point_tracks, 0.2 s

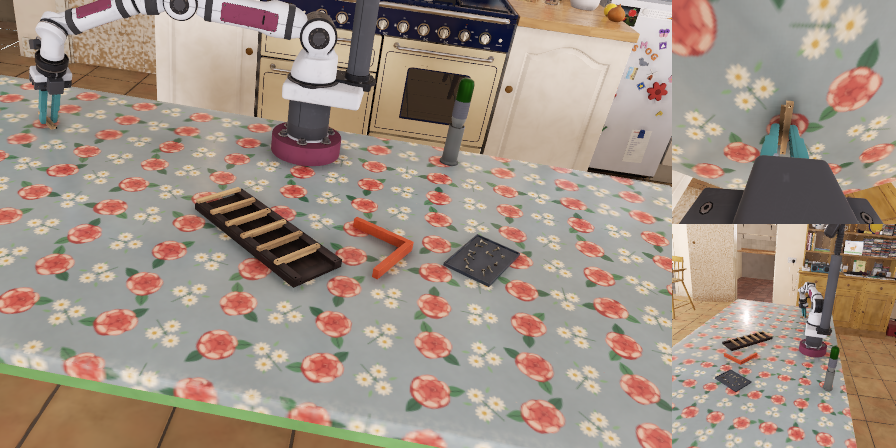R -692 -256 1487, -35 68 65, -76 20 -62, 14. Camera 644, 12 -85 -51
0: (50.0, 75.1, 1.409)
1: (54.8, 115.9, 1.498)
2: (40.0, 117.2, 1.477)

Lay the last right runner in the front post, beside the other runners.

0: (50.0, 74.7, 1.409)
1: (53.8, 115.6, 1.496)
2: (41.0, 116.7, 1.477)
